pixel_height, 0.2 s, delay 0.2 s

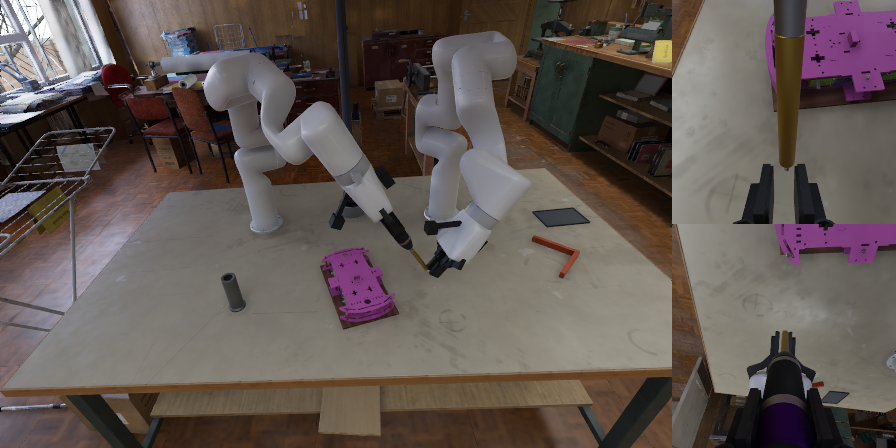R 87 434 647, 50 86 8, -21 4 98, 31. L 208 589 665, -58 81 -9, -16 -1 99, 14. Camera 724, -4 55 83, 100 8 0

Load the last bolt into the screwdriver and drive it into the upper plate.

R388218296500500500469 L438263139500500500499
